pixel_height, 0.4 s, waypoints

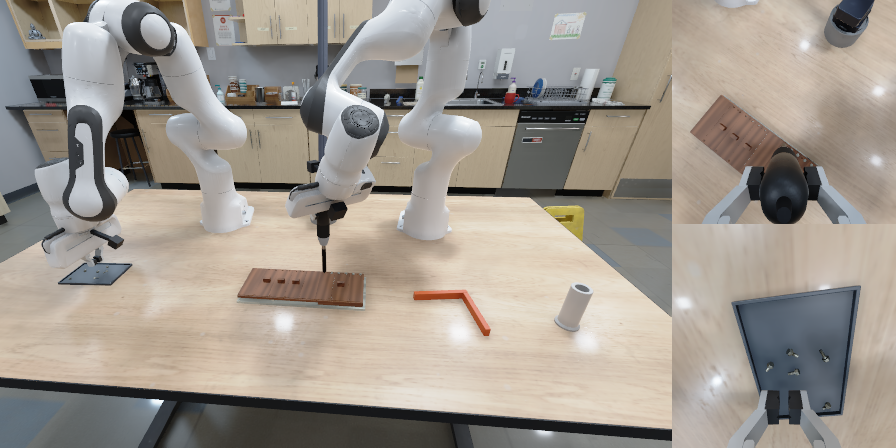R -688 493 744, 0 100 0, -17 0 -99, 8. L -35 329 694, -27 84 46, 87 0 50, 33. Camera 532, -1 46 89, 100 1 0

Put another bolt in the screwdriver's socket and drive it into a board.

R094259041500438500501 L323212203500499499468
